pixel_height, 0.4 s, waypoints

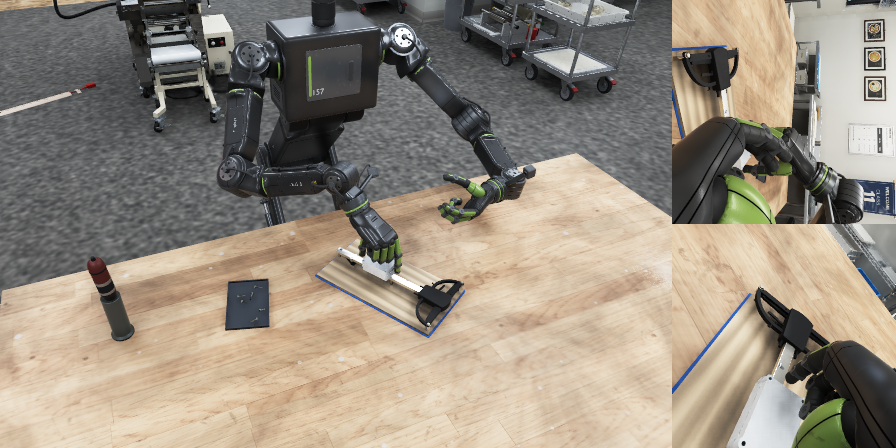R 110 845 936, 1 100 -3, 79 -2 -61, 57, tips 15 -2 125, 15 96 126, 6 43 74, -10 40 65, -22 39 59. L 271 727 1043, -91 -42 -4, 17 -46 87, 65, tips 15 -7 125, 24 -87 126, 7 -87 125, -10 -40 66, -21 -39 59. Base. Camera 907, 0 62 79, 100 -1 0

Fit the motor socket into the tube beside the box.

R380246101500500500499t500500500i500499500m500500500r500500500l500500500 L446192180500500500499t500500500i500500500r500500500l500500500 B500500500
